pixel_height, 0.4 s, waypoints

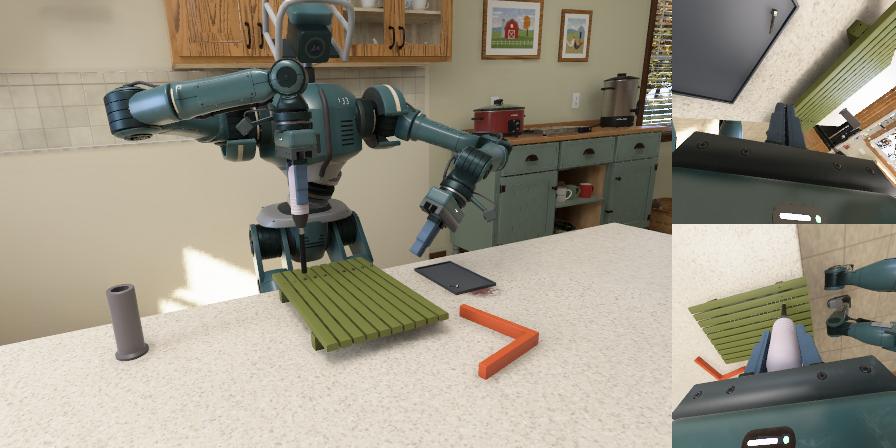R -77 142 766, 0 100 0, -37 0 93, 33. L 153 274 814, -59 78 -22, -48 -55 -68, 2. Base. Camera 343, -1 25 97, 100 5 0

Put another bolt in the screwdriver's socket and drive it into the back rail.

R315172242500500500467 L408247076522466546498
